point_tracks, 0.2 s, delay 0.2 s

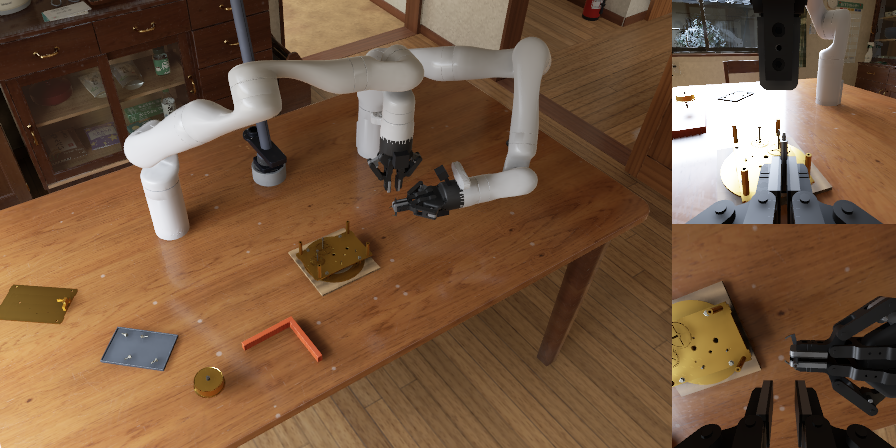R 138 -102 1524, 0 73 69, 98 -15 15, 16. L 169 -48 1588, -98 20 -9, -20 -68 70, 4. Camera 1194, 0 -72 -69
0: (395.2, 140.4, 1.441)
1: (384.9, 181.9, 1.521)
2: (399.3, 179.8, 1.526)
10: (447.7, 194.5, 1.599)
11: (400.7, 200.8, 1.597)
12: (403.4, 207.0, 1.580)

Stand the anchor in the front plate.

0: (395.0, 140.4, 1.441)
1: (384.8, 181.8, 1.521)
2: (399.2, 179.8, 1.526)
10: (443.4, 198.9, 1.603)
11: (396.9, 202.9, 1.591)
12: (399.2, 208.1, 1.577)
